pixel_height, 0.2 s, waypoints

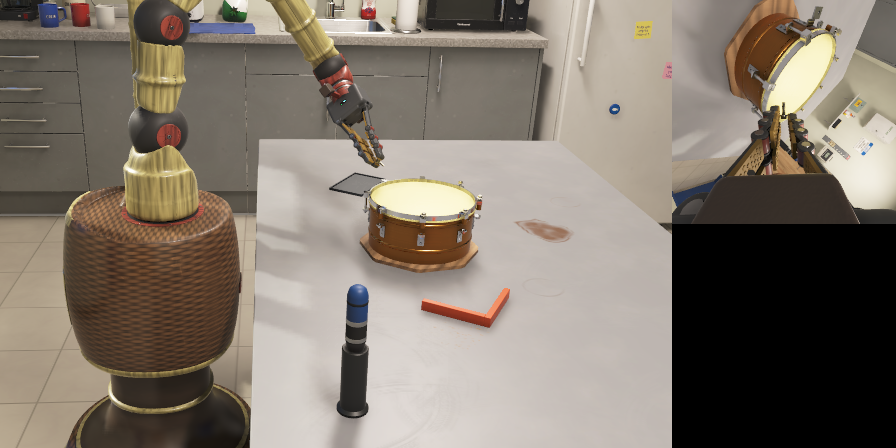R 101 515 1631, 37 54 -75, 72 -68 -13, 11. Base. Camera 694, 1 39 92, 100 -3 0

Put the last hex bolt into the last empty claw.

R373156186480480515489
